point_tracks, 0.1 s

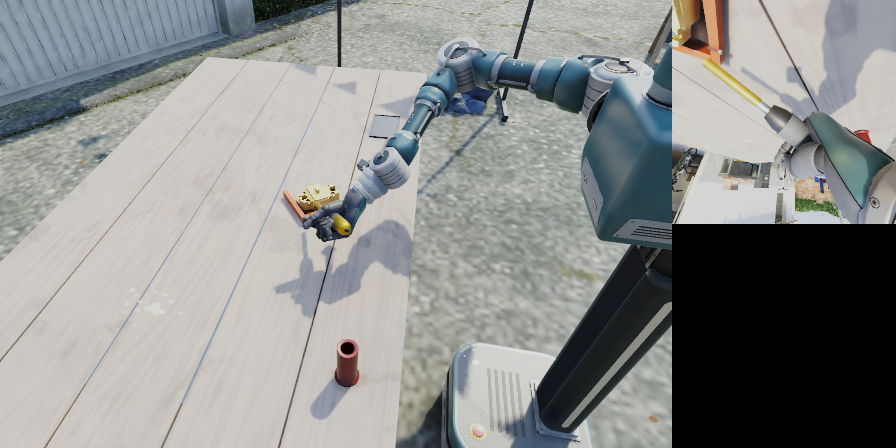R -67 -1 955, -96 17 -22, 6 91 42, 0, tips 10 51 119, 20 37 118, 7 40 72, -10 40 71, -22 38 68. Base. Camera 1538, -1 -73 -69
0: (356.2, 214.1, 0.982)
1: (304.4, 218.7, 0.951)
2: (305.2, 226.8, 0.959)
3: (0.010, 0.051, 0.119)
4: (0.020, 0.037, 0.118)
5: (0.007, 0.040, 0.072)
6: (-0.010, 0.040, 0.071)
7: (-0.022, 0.038, 0.068)
base: (0.000, 0.000, 0.000)

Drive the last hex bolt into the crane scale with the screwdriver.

0: (357.6, 219.7, 0.989)
1: (307.3, 231.6, 0.960)
2: (308.9, 239.0, 0.970)
3: (0.018, 0.072, 0.108)
4: (0.021, 0.027, 0.110)
5: (0.007, 0.040, 0.069)
6: (-0.010, 0.040, 0.067)
7: (-0.021, 0.039, 0.060)
